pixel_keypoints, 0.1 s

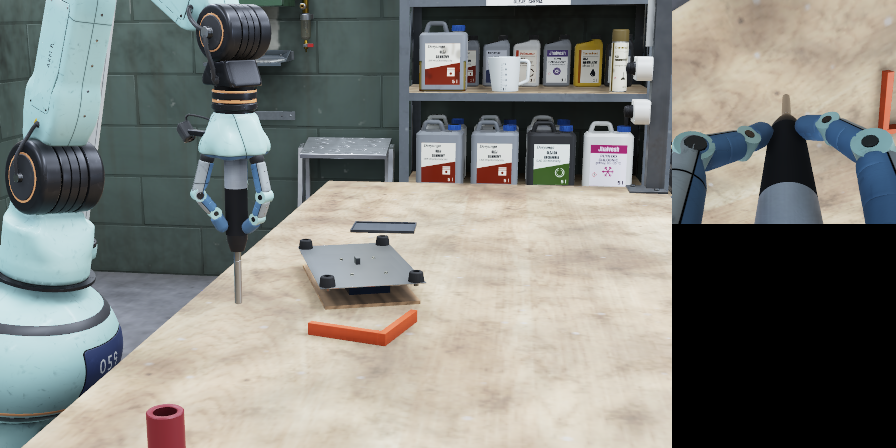R -136 -3 1286, -1 98 22, 91 -8 41, 23, tips 0 -18 145, 20 7 146, -16 12 146. Base. Camera 1244, -1 -98 -21

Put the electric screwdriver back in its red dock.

R390369460381508462402505457t500526484i463485473m534479472 B500500500
